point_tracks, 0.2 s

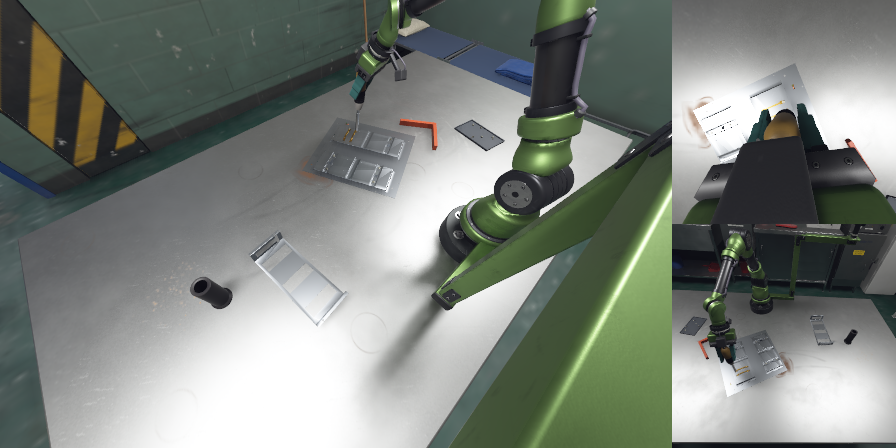R 71 -419 701, -33 27 91, 58 -70 41, 37. Camera 531, 0 -52 -85
0: (376.8, 52.5, 0.592)
1: (352.7, 93.4, 0.689)
2: (362.6, 85.1, 0.713)

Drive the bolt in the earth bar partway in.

0: (376.9, 51.7, 0.591)
1: (353.6, 92.0, 0.690)
2: (361.8, 85.1, 0.709)
